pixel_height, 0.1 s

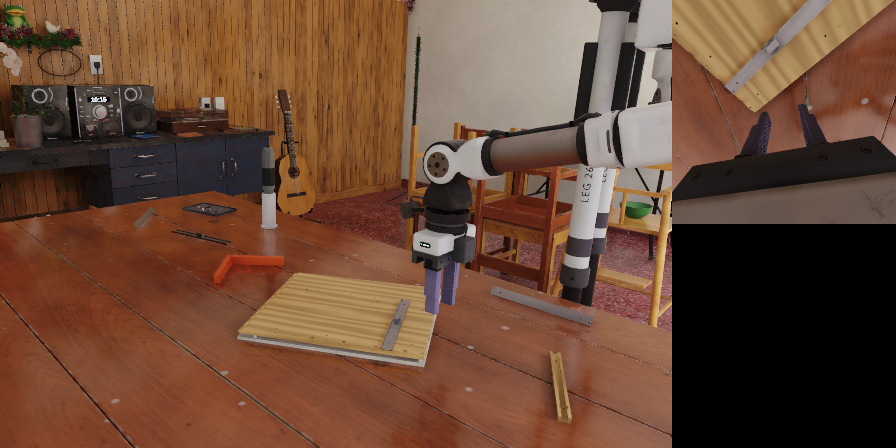R 172 353 823, -1 100 0, 67 1 74, 39. Base. Camera 439, 0 27 96, 100 -2 0

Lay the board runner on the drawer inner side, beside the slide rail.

R467309086500532500504
